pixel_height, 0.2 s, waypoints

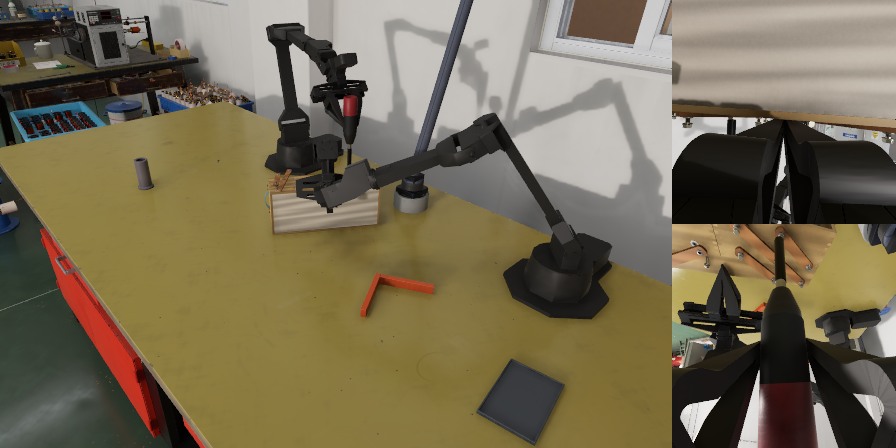R 40 393 1193, 32 65 -69, 90 1 43, 36. L -23 529 1115, -8 31 95, -100 1 -9, 0. Camera 664, 0 50 86, 100 -1 0

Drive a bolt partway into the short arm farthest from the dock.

R350121271500500500490 L324182135
